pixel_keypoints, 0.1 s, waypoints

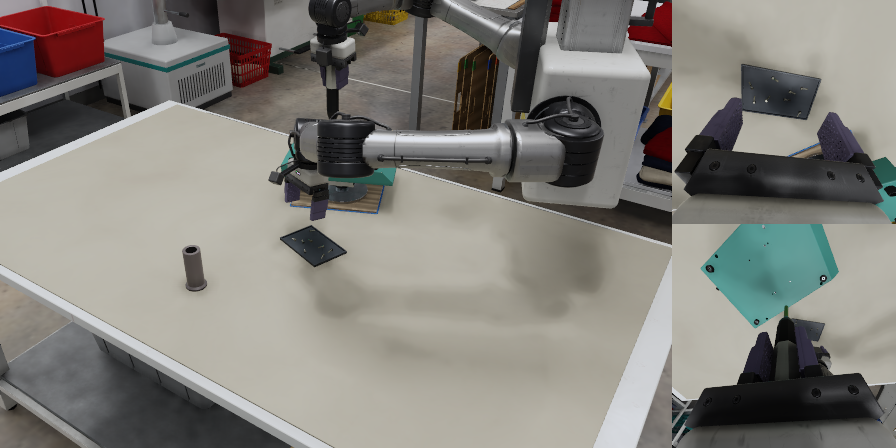R -2 -344 1568, 7 79 61, 83 29 -47, 28. L -73 -44 1528, -10 88 46, -60 -42 68, 94. Base. Camera 899, -1 -85 -53

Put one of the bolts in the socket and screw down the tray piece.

R495212500495282495502285504 L472398500460460492477479509 B500500500
